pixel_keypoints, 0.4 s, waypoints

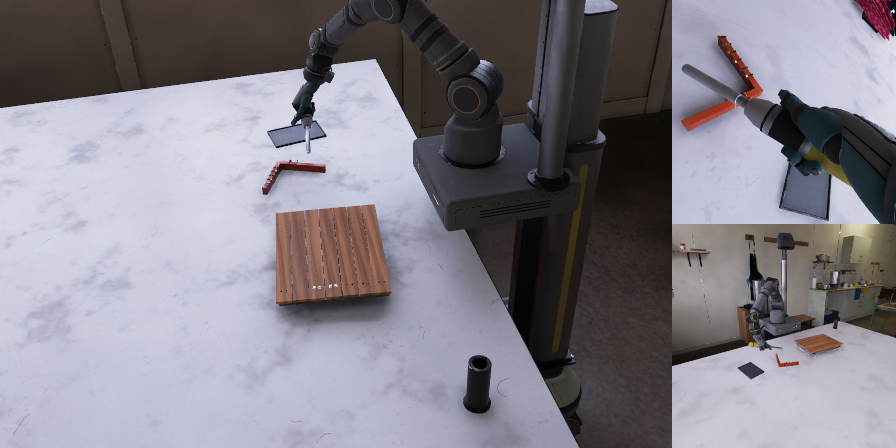R -61 -269 1983, 36 81 47, -93 30 19, 0, tips 57 80 65, 18 26 65, 4 24 53. Base. Camera 1802, -6 -80 -59

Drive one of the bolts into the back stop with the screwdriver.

R470278536479339537472340537t497501502i500500493m501504497 B500500500
